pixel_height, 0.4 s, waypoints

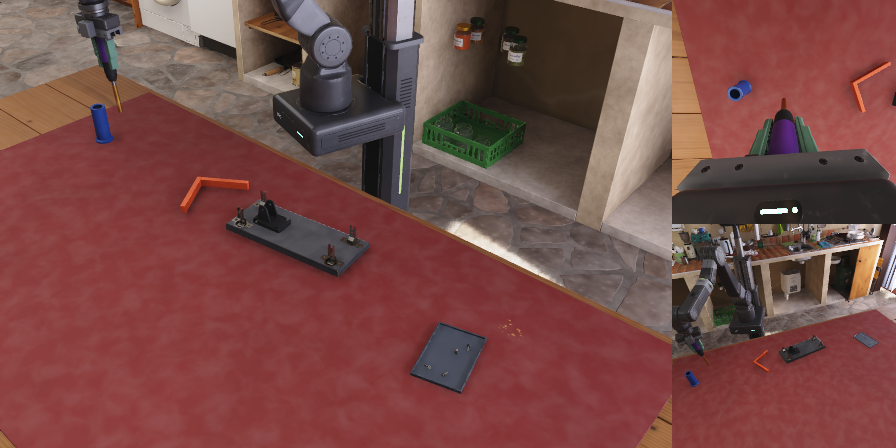R -564 710 1665, 7 100 -5, 82 -8 -56, 30. Base. Camera 971, 0 59 81, 100 0 0

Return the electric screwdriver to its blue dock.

R087048266505500507470
